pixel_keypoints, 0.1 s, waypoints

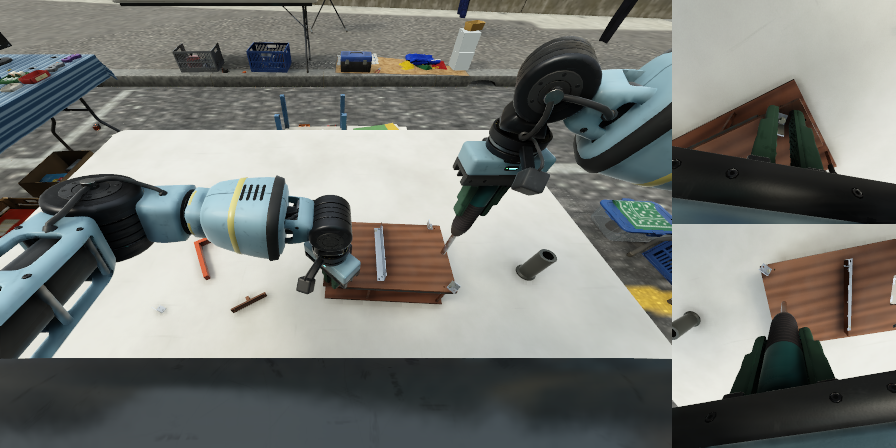R 243 -29 430, 1 63 78, -100 0 1, 32. L -9 129 553, 0 62 78, -73 -54 43, 13. Base. Camera 609, 0 -62 -78

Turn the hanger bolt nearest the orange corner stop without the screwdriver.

R671387497639474498628475497 L495541498489579491502585505 B500500500
